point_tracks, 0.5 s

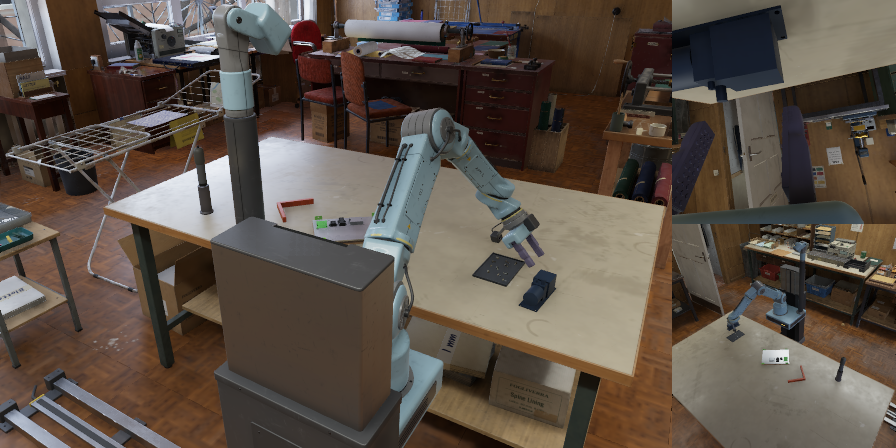R 523 74 1386, 56 83 -7, 62 -36 70, 55. Base. Camera 1543, -2 -90 -44
0: (510.2, 213.2, 1.395)
1: (531.9, 257.4, 1.360)
2: (542.3, 245.8, 1.413)
base: (0.000, 0.000, 0.000)

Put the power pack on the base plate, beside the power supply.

0: (513.3, 213.2, 1.361)
1: (536.1, 257.6, 1.350)
2: (537.9, 245.5, 1.407)
